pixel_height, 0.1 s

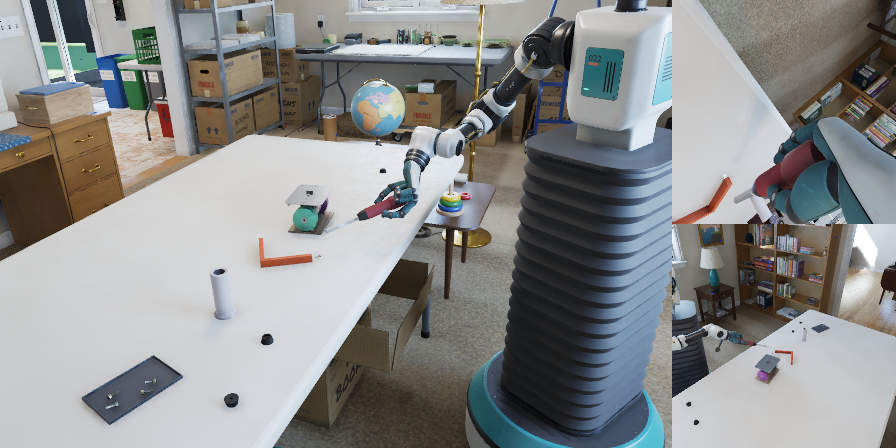R 98 573 1308, -89 32 -31, 45 57 -69, 23, tips 15 30 123, 23 67 126, 7 69 124, -10 43 56, -22 42 51. Base. Camera 682, -2 43 90, 100 4 0

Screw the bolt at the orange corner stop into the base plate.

R381205110500500500485t500517494i499494498m500487495r500500500l501499500 B500500500
